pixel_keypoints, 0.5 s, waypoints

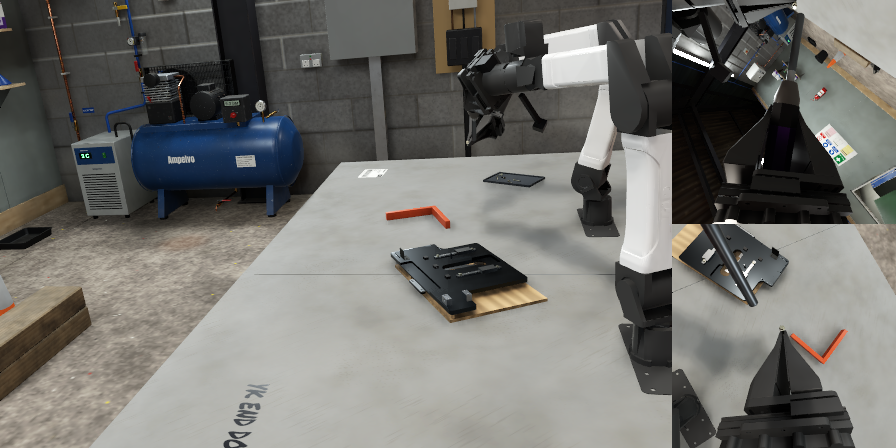R 306 -190 1484, -44 89 -12, -82 -35 45, 2. L 281 -249 1332, -50 -8 86, -63 72 -30, 30. Camera 540, -10 -94 -32

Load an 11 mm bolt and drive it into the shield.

R658307486640374482634371479 L678310500629328501641309499
